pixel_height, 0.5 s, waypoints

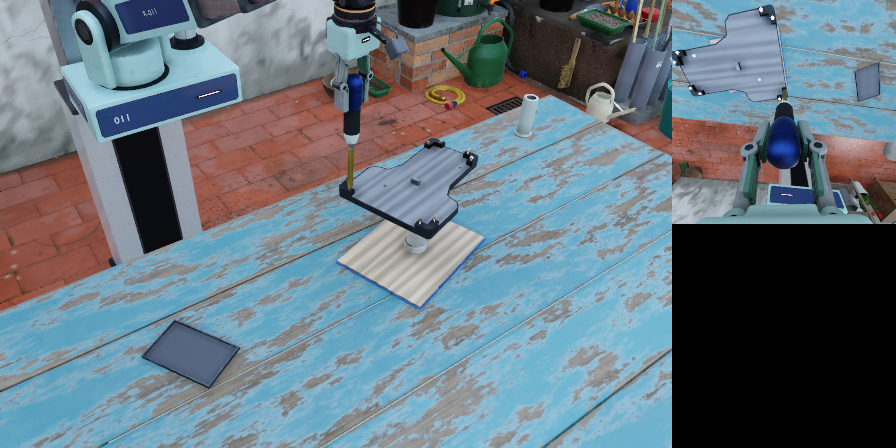R 27 482 898, -1 100 2, -72 1 -70, 34. Base. Camera 878, 0 65 76, 100 0 0

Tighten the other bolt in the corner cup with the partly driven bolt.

R353086405501501499466 B500500500
